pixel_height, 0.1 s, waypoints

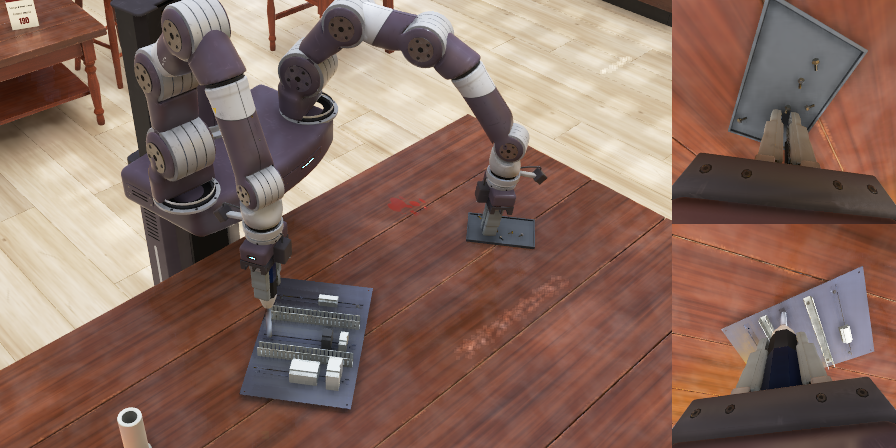R -118 1071 1119, 1 100 0, 38 0 93, 33. L 344 1200 1441, -9 100 -1, 7 0 -100, 10. Base. Camera 1218, 0 64 77, 100 -1 0

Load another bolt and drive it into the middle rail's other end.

R267284146500500500468 L488227016500500500501
